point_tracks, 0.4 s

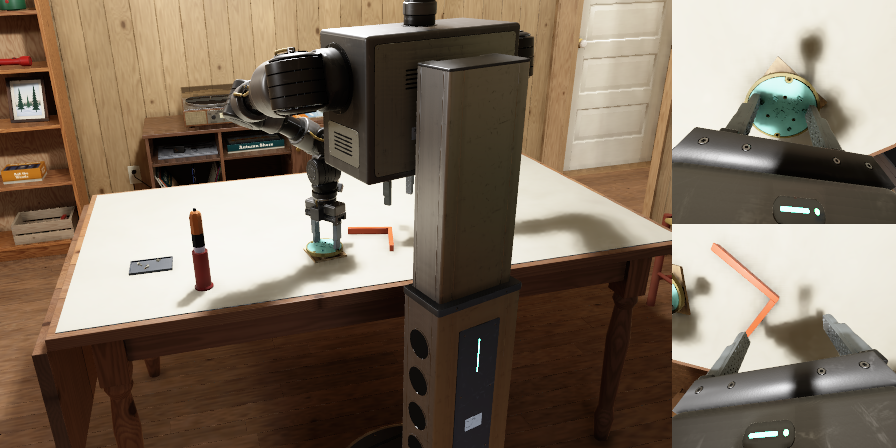R 183 -83 1787, 3 92 39, 63 -32 71, 103. L -26 48 1718, 3 92 39, 77 23 -60, 64. Base. Camera 1509, -3 -92 -39
0: (398.3, 154.8, 1.740)
1: (385.8, 200.6, 1.743)
2: (409.2, 188.5, 1.830)
10: (324.0, 200.0, 1.672)
11: (337.1, 243.7, 1.693)
12: (314.4, 236.4, 1.744)
base: (0.000, 0.000, 0.000)

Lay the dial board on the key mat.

0: (398.2, 154.8, 1.740)
1: (385.8, 200.6, 1.743)
2: (409.2, 188.5, 1.830)
10: (323.9, 200.1, 1.672)
11: (339.2, 244.5, 1.689)
12: (312.4, 235.8, 1.748)
